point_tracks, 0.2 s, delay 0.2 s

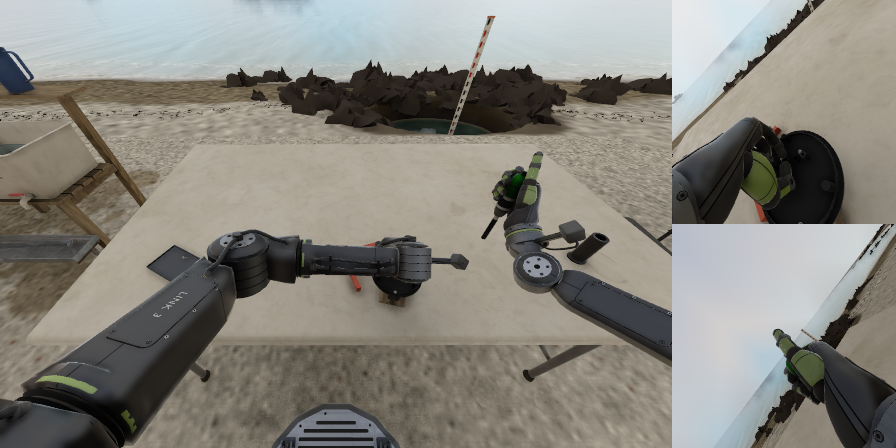R 342 -113 522, -54 -72 43, 84 -51 20, 0, tips 68 94 80, 22 47 83, 6 36 71, -12 35 71, -28 43 74. L 153 117 640, 0 66 75, -2 75 -66, 1, tips 18 -34 106, 19 -56 108, 7 -45 65, -10 -42 58, -22 -41 52. Base. Head 0 45. Camera 594, 0 -71 -71
0: (540.6, 209.7, 0.471)
1: (487.2, 173.9, 0.520)
2: (493.6, 169.7, 0.524)
3: (0.068, 0.094, 0.080)
4: (0.022, 0.047, 0.083)
5: (0.006, 0.036, 0.071)
6: (-0.012, 0.035, 0.071)
7: (-0.028, 0.043, 0.074)
10: (401.1, 239.4, 0.550)
11: (392.4, 269.8, 0.633)
12: (391.4, 262.9, 0.647)
13: (0.018, -0.034, 0.106)
14: (0.019, -0.056, 0.108)
15: (0.007, -0.045, 0.065)
16: (-0.010, -0.042, 0.058)
17: (-0.022, -0.041, 0.052)
base: (0.000, 0.000, 0.000)
head: (0.001, 0.786)

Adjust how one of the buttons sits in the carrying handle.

0: (540.9, 209.4, 0.470)
1: (487.3, 173.8, 0.520)
2: (493.7, 169.6, 0.524)
3: (0.064, 0.096, 0.080)
4: (0.022, 0.047, 0.081)
5: (0.005, 0.038, 0.070)
6: (-0.012, 0.036, 0.068)
7: (-0.028, 0.043, 0.072)
10: (400.4, 239.0, 0.550)
11: (391.8, 269.0, 0.634)
12: (391.1, 262.4, 0.647)
13: (0.018, -0.037, 0.105)
14: (0.020, -0.051, 0.106)
15: (0.007, -0.044, 0.065)
17: (-0.021, -0.041, 0.053)
